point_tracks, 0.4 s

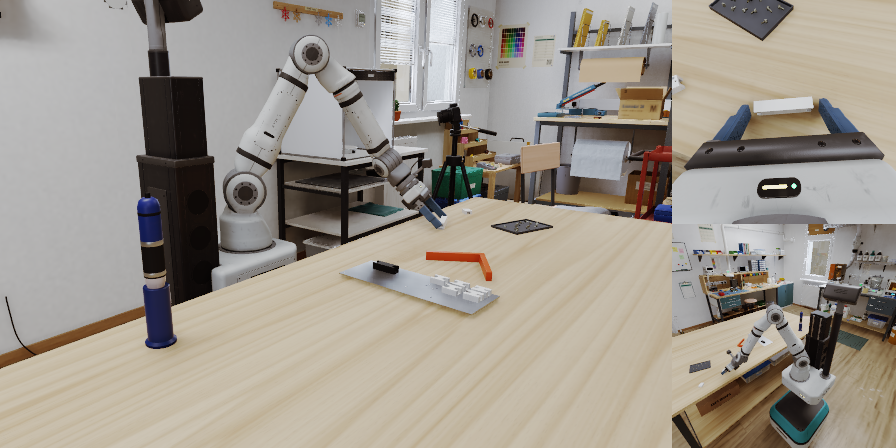R 299 -14 1501, 67 74 -4, -32 24 -92, 98. Base. Camera 1147, 0 -97 -25
0: (410.3, 187.6, 1.506)
1: (441.0, 213.7, 1.555)
2: (435.6, 223.1, 1.447)
base: (0.000, 0.000, 0.000)

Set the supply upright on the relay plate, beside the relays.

0: (410.2, 188.2, 1.505)
1: (440.7, 214.4, 1.552)
2: (435.6, 223.6, 1.450)
